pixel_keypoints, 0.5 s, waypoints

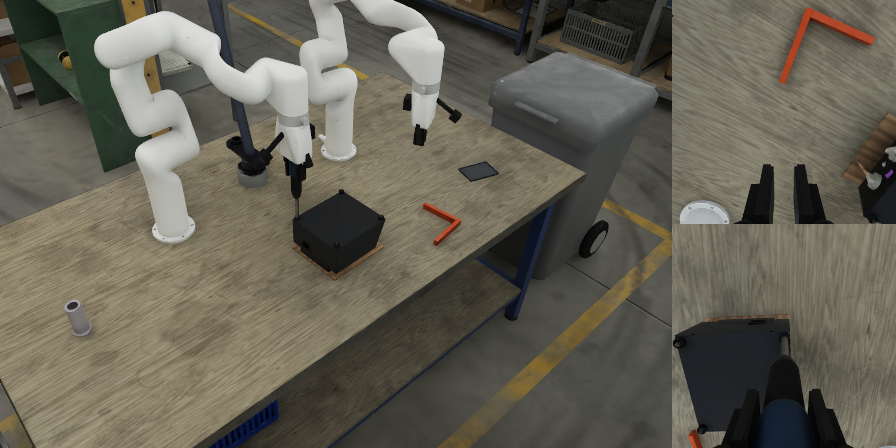R -106 -142 1539, -1 77 64, -66 -49 57, 34. L 245 -257 1708, -1 77 64, -34 60 -73, 14. Camera 1172, 1 -76 -65

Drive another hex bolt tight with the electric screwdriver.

R457357499461419505457414492 L587311500581371500584363500
